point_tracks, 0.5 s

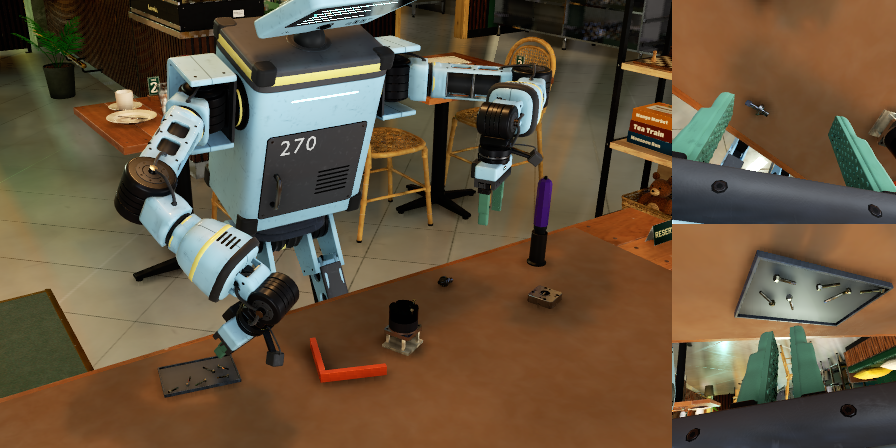R -213 239 1447, -50 53 68, -60 36 -72, 12. L 338 -26 1652, 1 92 40, -48 36 -80, 80. Camera 870, -1 -91 -40
0: (250.7, 319.9, 1.365)
1: (229.8, 343.5, 1.459)
2: (218.0, 351.5, 1.435)
10: (493.3, 159.1, 1.603)
11: (481.6, 219.2, 1.612)
12: (496.3, 203.4, 1.692)

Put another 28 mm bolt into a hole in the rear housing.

0: (248.7, 331.2, 1.374)
1: (226.7, 353.9, 1.466)
2: (214.8, 361.5, 1.443)
10: (493.4, 159.2, 1.603)
11: (481.6, 219.2, 1.612)
12: (496.3, 203.5, 1.692)
